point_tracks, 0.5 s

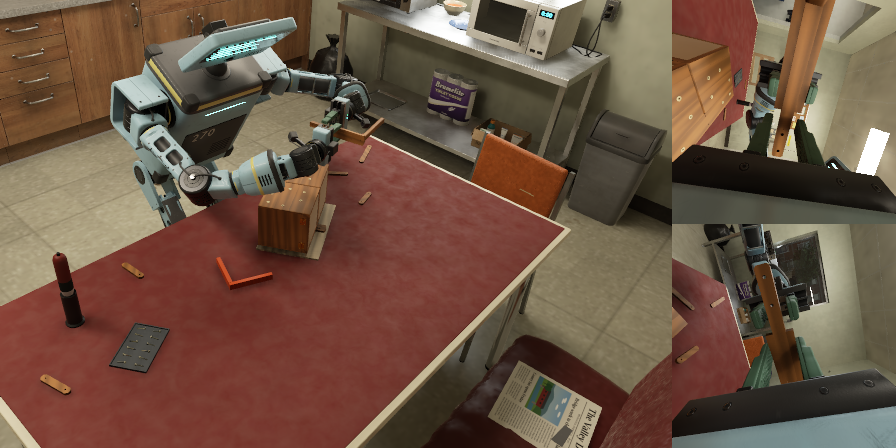R 2 -283 1803, 44 -51 74, 9 -80 -60, 33. L -33 -304 1827, -45 50 -74, 7 -81 -59, 31. Base. Camera 1174, 8 -80 -59
0: (317.5, 147.7, 1.714)
1: (334.9, 139.3, 1.819)
2: (336.3, 124.1, 1.787)
10: (341.3, 112.4, 1.916)
11: (325.0, 118.7, 1.812)
12: (324.0, 133.4, 1.842)
base: (0.000, 0.000, 0.000)

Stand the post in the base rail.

0: (317.4, 147.7, 1.714)
1: (335.3, 134.6, 1.809)
2: (335.9, 128.8, 1.797)
10: (342.7, 111.0, 1.925)
11: (326.7, 117.4, 1.821)
12: (325.6, 131.9, 1.851)
